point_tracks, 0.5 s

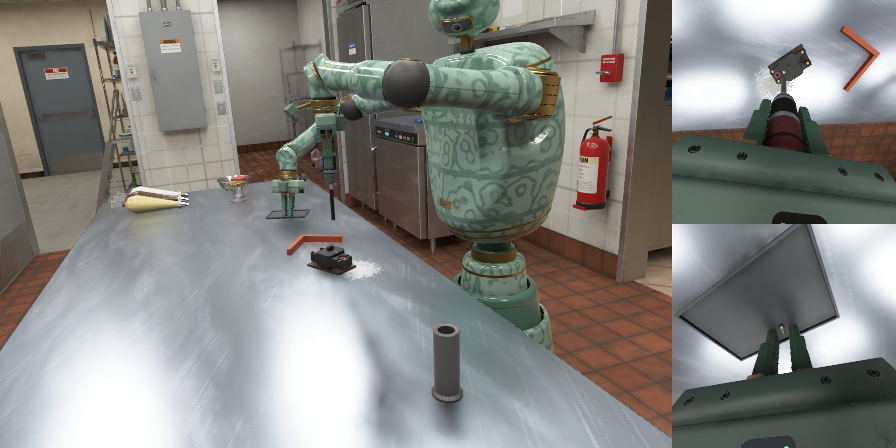R -176 -40 1814, -2 100 8, 90 5 -43, 14. L -18 -151 1218, 6 96 28, -1 -28 96, 34. Base. Camera 480, -8 -96 -28
0: (287.3, 179.2, 1.805)
1: (282.9, 211.8, 1.822)
2: (291.0, 212.2, 1.807)
10: (324.3, 112.1, 1.184)
11: (327.7, 160.0, 1.244)
12: (327.6, 163.6, 1.192)
base: (0.000, 0.000, 0.000)

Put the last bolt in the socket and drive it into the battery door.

0: (287.2, 179.3, 1.805)
1: (284.6, 212.0, 1.819)
2: (289.3, 212.2, 1.811)
10: (324.2, 111.7, 1.184)
11: (327.6, 160.0, 1.239)
12: (327.6, 163.0, 1.197)
